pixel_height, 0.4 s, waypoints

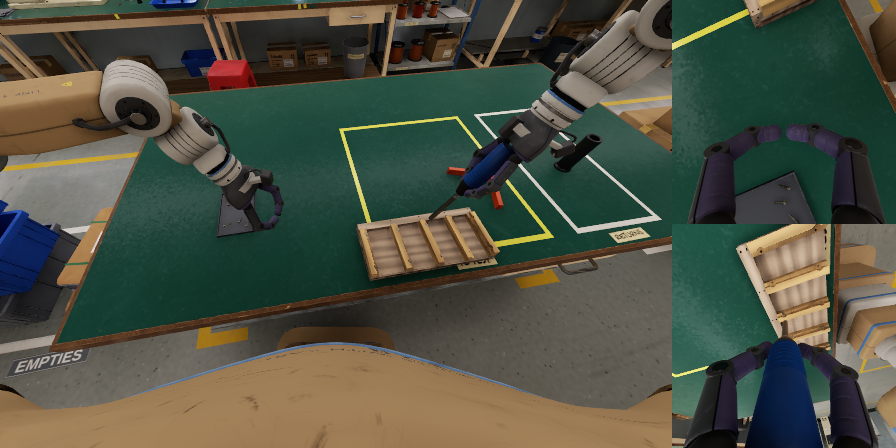R 272 342 316, -35 94 -6, -15 -12 -98, 24, tips 0 -20 146, 0 21 147. L -135 437 298, 44 90 -5, -20 4 -98, 4, tips 0 10 130, 0 -10 130. Base. Head 0 57. Camera 512, 0 84 54, 100 0 0

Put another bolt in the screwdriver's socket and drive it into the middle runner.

R454181189500500497485t500528486i500461478 L245216070519558545502t500501500i500500500
